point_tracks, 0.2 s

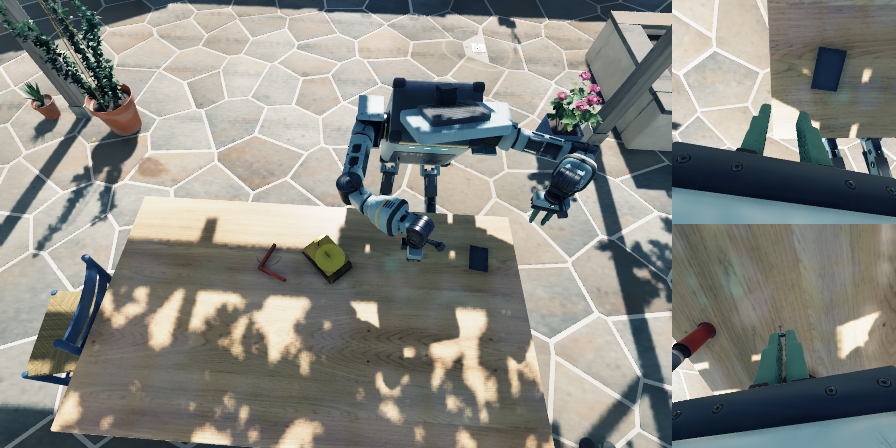R 273 119 1339, 1 49 87, -10 87 -49, 6. L 748 -13 1338, -1 62 78, -95 -25 18, 30. Base. Camera 2187, 0 -50 -86
0: (414.5, 240.4, 1.234)
1: (408.6, 251.7, 1.345)
2: (408.6, 258.1, 1.332)
10: (552.2, 197.5, 1.244)
11: (529.4, 217.8, 1.343)
12: (543.7, 221.1, 1.334)
base: (0.000, 0.000, 0.000)

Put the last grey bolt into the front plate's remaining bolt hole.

0: (414.4, 240.3, 1.234)
1: (408.6, 252.4, 1.344)
2: (408.5, 257.4, 1.334)
10: (552.2, 197.5, 1.244)
11: (529.4, 217.8, 1.343)
12: (543.6, 221.0, 1.334)
base: (0.009, -0.034, 0.000)
